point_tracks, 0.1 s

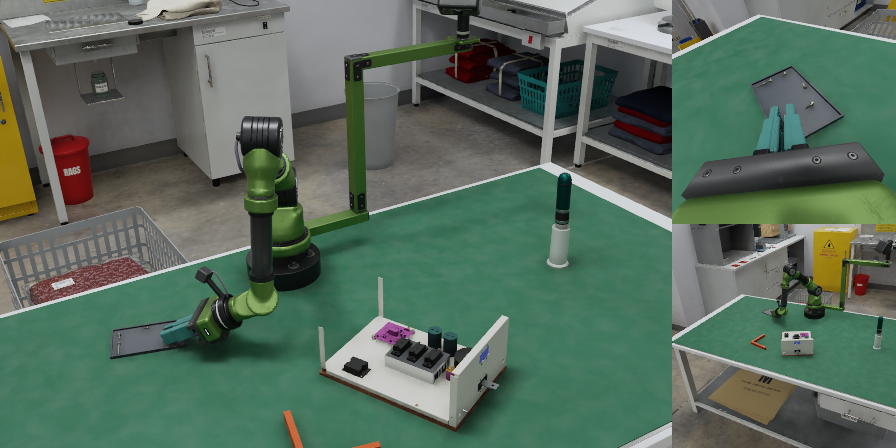R -332 221 1526, -87 35 34, 15 -46 88, 9. Camera 905, -4 -89 -46
0: (218.4, 315.0, 1.486)
1: (166.6, 337.7, 1.514)
2: (171.5, 329.3, 1.539)

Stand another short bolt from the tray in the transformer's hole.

0: (218.4, 315.2, 1.485)
1: (166.8, 337.5, 1.514)
2: (171.2, 330.0, 1.537)
